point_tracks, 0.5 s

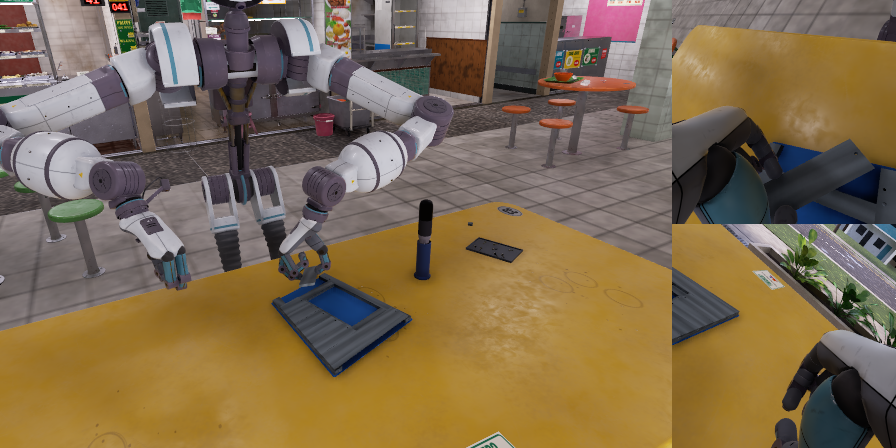R -354 135 998, 3 91 42, 71 28 -64, 2, tips 24 42 133, 27 75 135, 9 54 93. L -69 140 1211, 32 91 26, 95 -31 -8, 19, tips 25 -31 134, 25 -85 135, 9 -56 79. Base. Camera 1458, -3 -91 -42
0: (161.4, 235.5, 0.948)
1: (169.1, 283.3, 1.006)
2: (174.1, 287.0, 0.991)
3: (0.024, 0.042, 0.133)
4: (0.027, 0.075, 0.135)
5: (0.009, 0.054, 0.093)
10: (293.3, 234.9, 1.179)
11: (315.9, 274.0, 1.209)
12: (301.8, 278.5, 1.212)
13: (0.025, -0.031, 0.134)
14: (0.025, -0.085, 0.135)
15: (0.009, -0.056, 0.079)
base: (0.000, 0.000, 0.000)

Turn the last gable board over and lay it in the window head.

0: (161.4, 235.6, 0.948)
1: (169.2, 283.4, 1.006)
2: (174.1, 287.1, 0.992)
3: (0.024, 0.043, 0.133)
4: (0.026, 0.074, 0.135)
10: (289.7, 236.0, 1.188)
11: (308.7, 275.7, 1.221)
12: (300.7, 276.7, 1.231)
13: (0.025, -0.038, 0.131)
14: (0.026, -0.078, 0.133)
